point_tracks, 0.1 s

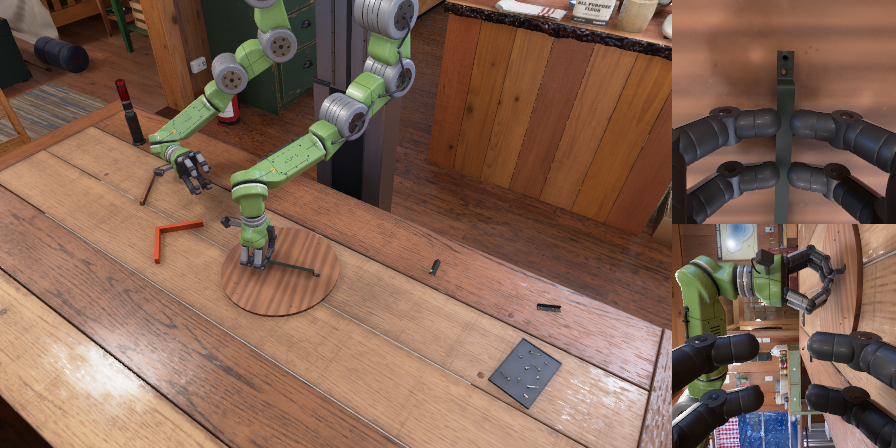R -377 -123 1369, 66 52 -55, -1 73 68, 26, tips 18 -21 131, 18 21 130, -18 21 130, -18 -21 131. L -200 97 1274, -1 71 70, 27 -67 69, 4, tips 18 10 130, 18 -10 130, -18 -10 130, -18 10 130. Base. Camera 1710, 0 -74 -68
0: (182.4, 161.0, 1.435)
1: (201.3, 173.4, 1.353)
2: (204.2, 186.3, 1.385)
3: (0.018, -0.021, 0.131)
4: (0.018, 0.021, 0.130)
5: (-0.018, 0.021, 0.130)
6: (-0.018, -0.021, 0.131)
10: (254.6, 227.4, 1.190)
11: (261.2, 256.2, 1.282)
12: (257.8, 262.8, 1.266)
13: (0.018, 0.010, 0.130)
14: (0.018, -0.010, 0.130)
15: (-0.018, -0.010, 0.130)
16: (-0.018, 0.010, 0.130)
base: (0.000, 0.000, 0.000)

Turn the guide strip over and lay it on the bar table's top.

0: (182.4, 161.1, 1.435)
1: (201.3, 173.5, 1.353)
2: (204.1, 186.3, 1.385)
3: (0.018, -0.020, 0.131)
10: (254.3, 227.7, 1.190)
11: (260.8, 256.8, 1.281)
12: (257.7, 262.7, 1.267)
13: (0.018, 0.010, 0.129)
14: (0.018, -0.008, 0.130)
15: (-0.018, -0.007, 0.128)
16: (-0.018, 0.006, 0.127)
